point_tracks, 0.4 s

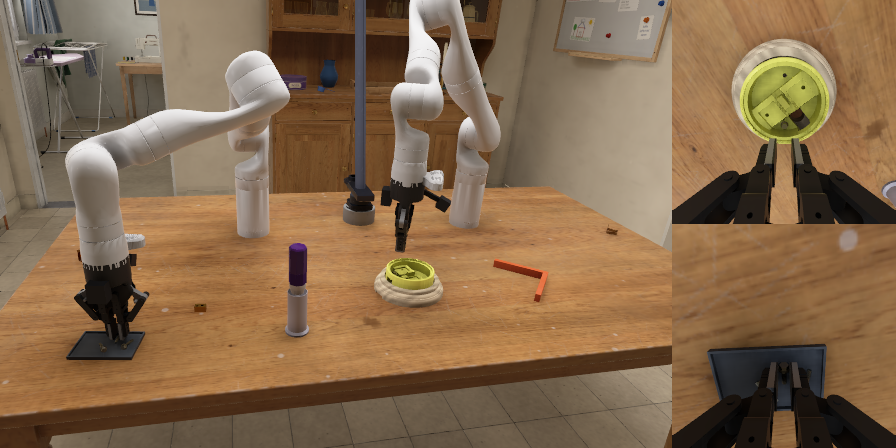R -409 191 899, -4 92 39, 100 4 1, 11. L 149 36 1094, -5 92 39, -23 37 -90, 14. Camera 578, 4 -92 -39
0: (106.9, 268.7, 0.852)
1: (107.9, 325.0, 0.898)
2: (124.4, 325.7, 0.899)
10: (406.0, 188.8, 1.047)
11: (399.6, 241.8, 1.078)
12: (401.2, 235.8, 1.109)

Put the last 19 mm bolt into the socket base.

0: (108.0, 268.3, 0.855)
1: (110.4, 323.7, 0.904)
2: (123.6, 325.8, 0.900)
